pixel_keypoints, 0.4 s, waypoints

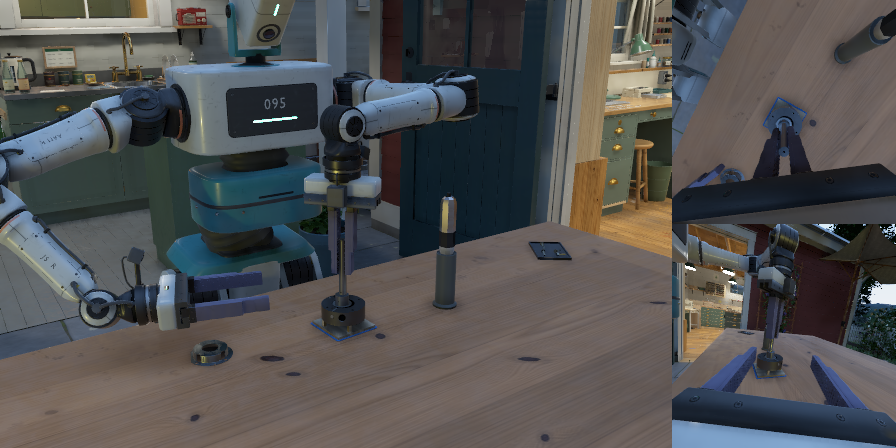R -133 114 1096, 98 -10 20, 22 29 -93, 100. L 12 77 1159, 1 95 30, 96 8 -28, 14. Base. Camera 540, -1 -95 -30

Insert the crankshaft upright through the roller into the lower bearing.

R352610500419578500426618500 L506469495512565498501563494 B500500500
